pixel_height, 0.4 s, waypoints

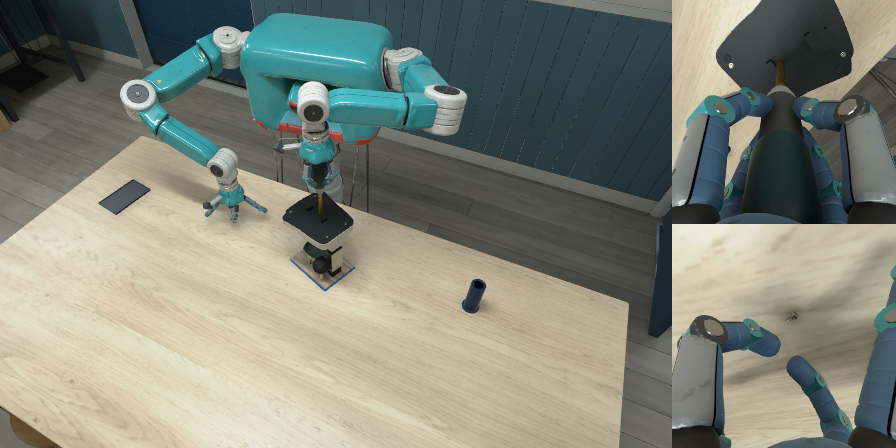R -337 1041 998, 0 100 0, -7 0 100, 12, tips 0 -13 111, 92 0 112, 0 12 111, -94 0 110. L -50 731 823, 2 100 3, -80 0 60, 22, tips 0 17 122, 20 0 123, 0 -18 122, -16 0 122. Base. Camera 1079, -1 74 67, 100 1 0

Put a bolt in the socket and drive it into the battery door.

R235213038500500500501t500500500i503500497m500501500r499500499 L319178343500500500485t502478486i467501477m507532477r527502482 B500500500
